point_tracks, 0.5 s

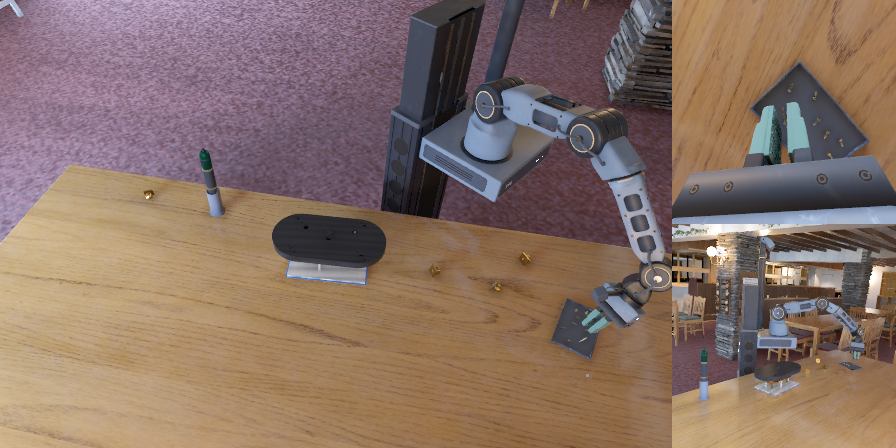R 618 243 1172, -51 71 49, -41 -70 59, 10. Base. Camera 1088, 1 -68 -73
0: (631.6, 291.7, 1.113)
1: (596.1, 328.9, 1.163)
2: (587.0, 318.6, 1.181)
base: (0.000, 0.000, 0.000)

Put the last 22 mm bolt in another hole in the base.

0: (631.6, 295.0, 1.131)
1: (596.2, 332.9, 1.170)
2: (586.9, 322.8, 1.189)
